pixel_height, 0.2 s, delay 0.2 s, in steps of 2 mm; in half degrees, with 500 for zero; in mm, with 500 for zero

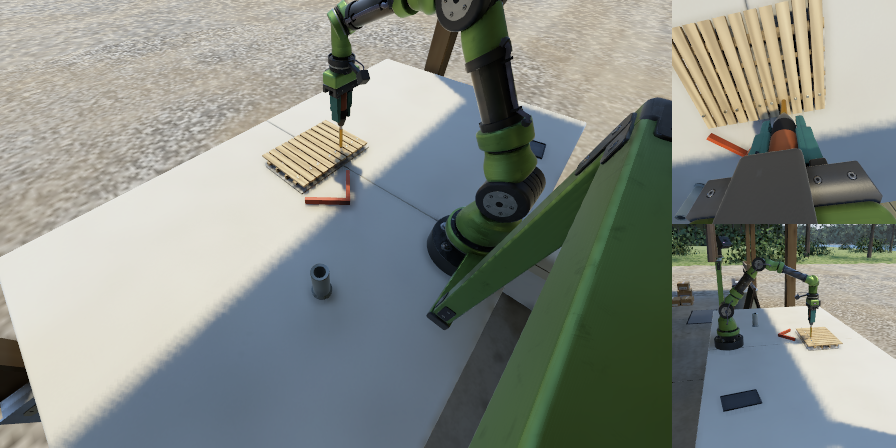R 15 384 692, 1 100 1, 69 -1 72, 33. Camera 1297, 0 80 59, 100 0 0

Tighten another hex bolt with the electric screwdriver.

R340115454500500500490
